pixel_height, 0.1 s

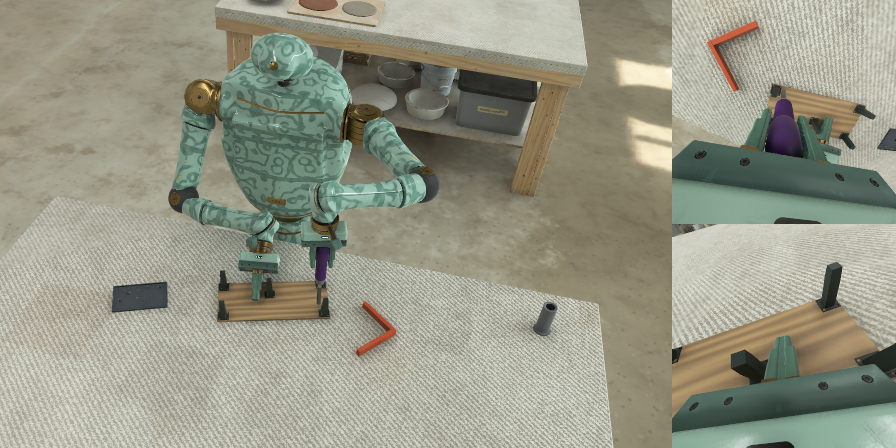R -127 1419 1346, -3 52 -85, -100 0 4, 0. L 48 1220 1287, 0 100 -1, -99 0 -11, 35. Base. Camera 1441, 5 65 76, 100 -7 0

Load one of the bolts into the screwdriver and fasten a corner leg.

R254296018501500500501 L321268196500501500490 B500500500
